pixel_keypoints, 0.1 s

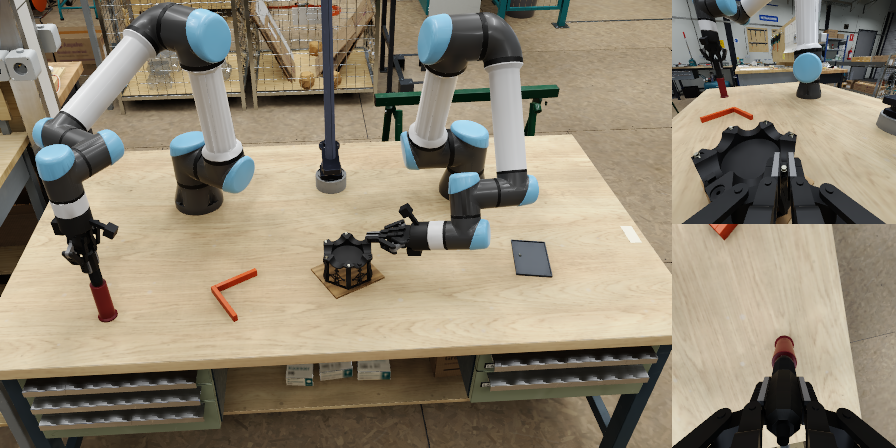R -585 86 1505, 2 79 61, -18 60 -78, 28. L 105 35 1693, -93 3 37, 29 -58 77, 6. Camera 1168, -1 -79 -61

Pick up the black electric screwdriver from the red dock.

R240492500258546497251560504 L582516500539515498537521502
